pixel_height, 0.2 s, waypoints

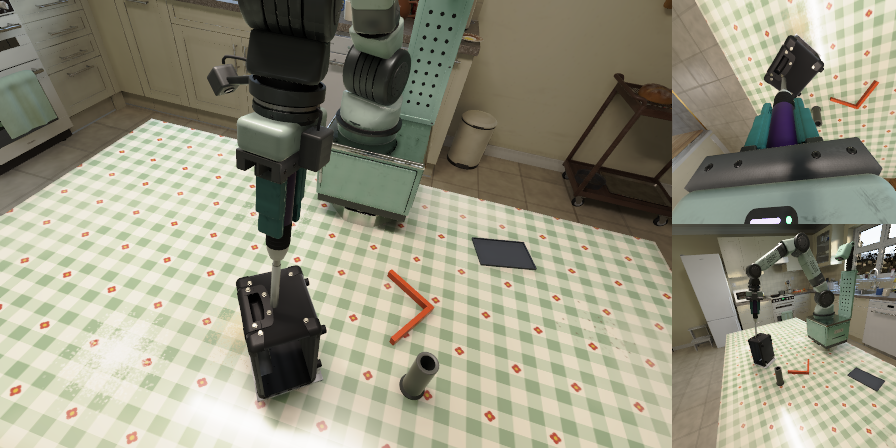R -41 273 284, -6 98 -16, 41 17 90, 29. Camera 651, 6 70 71, 100 -9 0

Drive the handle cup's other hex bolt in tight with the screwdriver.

R272226380511500495471
